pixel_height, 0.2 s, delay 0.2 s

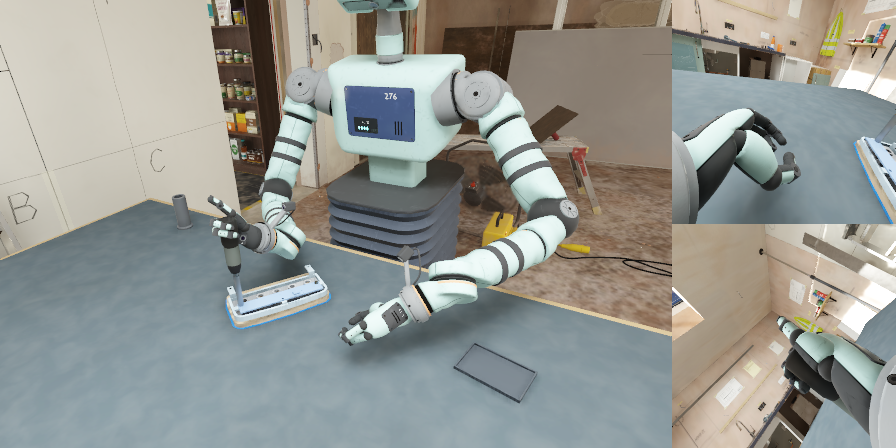R -217 320 644, 3 -41 -91, -97 -22 7, 0, tips 61 77 66, 18 31 72, 4 22 60. L -4 485 567, -71 55 43, 52 1 85, 6, tips 15 -26 90, 15 -53 92, 6 -37 62. Base. Camera 549, -2 44 90, 100 4 0

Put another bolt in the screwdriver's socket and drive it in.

R220231225499500500500t493503501i500499490m500502491 L345327064500500500499t500500500i500500500m500500500 B500500500
